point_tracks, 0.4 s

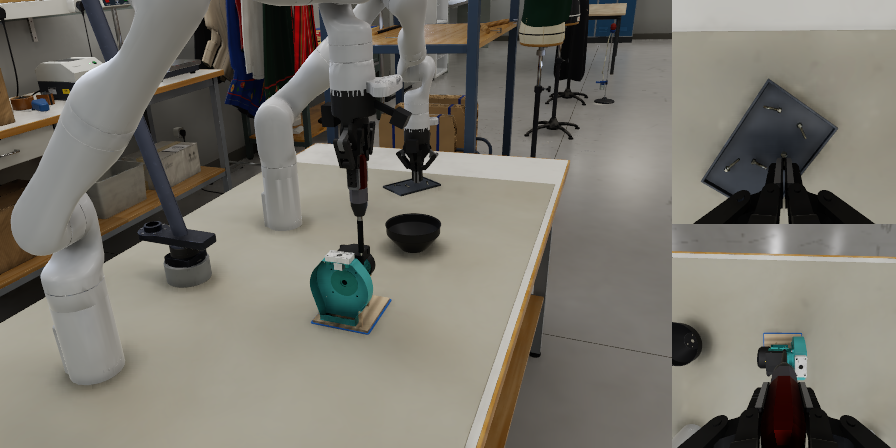R 37 -89 1005, 7 92 39, -40 39 -83, 30. L 243 -148 1736, 7 92 39, 90 12 -42, 2. Camera 605, -6 -92 -39
0: (352.7, 102.3, 0.957)
1: (361.6, 167.0, 1.025)
2: (351.0, 176.0, 0.984)
10: (415.8, 134.4, 1.689)
11: (419.8, 173.9, 1.731)
12: (412.8, 173.3, 1.740)

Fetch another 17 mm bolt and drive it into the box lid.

0: (352.9, 105.1, 0.958)
1: (358.6, 172.1, 1.015)
2: (354.3, 175.8, 0.998)
10: (415.9, 131.2, 1.685)
11: (419.5, 170.8, 1.727)
12: (413.1, 170.3, 1.736)
